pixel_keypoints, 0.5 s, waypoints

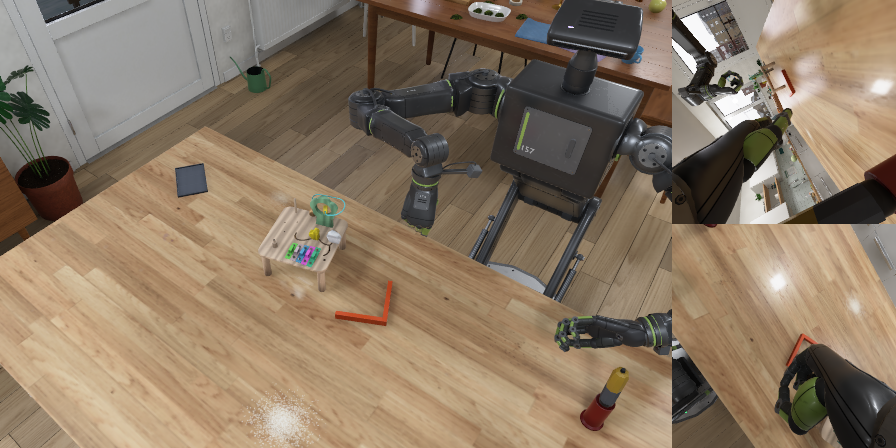R 223 -6 1291, 16 26 95, -24 95 -22, 0, tips 17 39 106, 19 51 108, 6 43 70, -10 41 62, -22 40 56. L 487 280 1063, -73 66 -18, 61 51 -61, 0, tips 64 -96 80, 23 -81 105, 5 -84 111, -14 -78 105, -32 -68 91. Base. Camera 1890, -2 -70 -71

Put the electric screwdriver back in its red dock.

done
